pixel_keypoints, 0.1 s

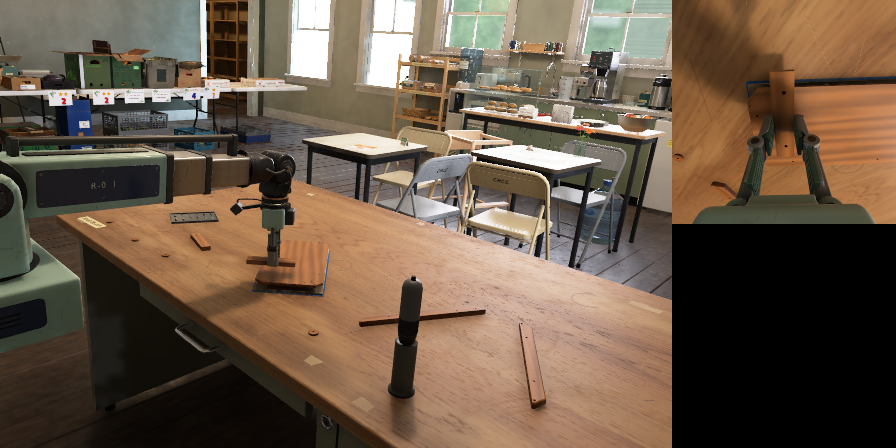R -152 82 1375, -5 95 31, 3 -31 95, 24. Base. Camera 578, 6 -95 -31

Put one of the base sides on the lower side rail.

R439480498438552506439547490
